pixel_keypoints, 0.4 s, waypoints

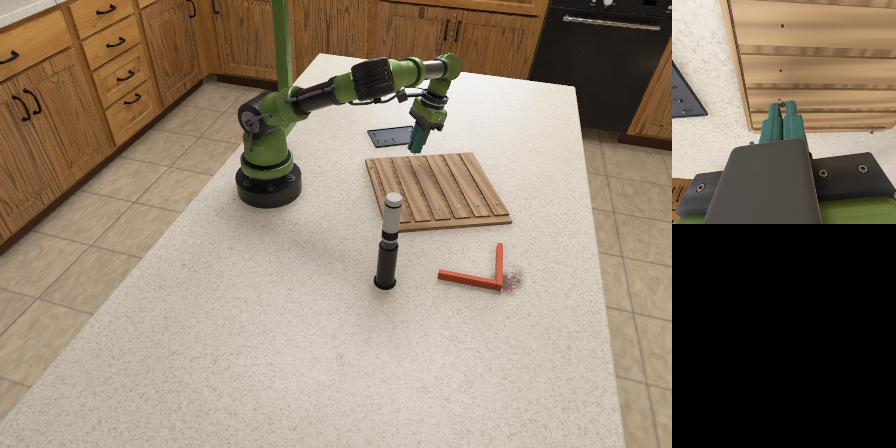R 211 -205 1295, -25 79 56, 35 61 -71, 6. Camera 772, 1 -75 -66

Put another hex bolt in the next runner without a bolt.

R593341454584401463585407467
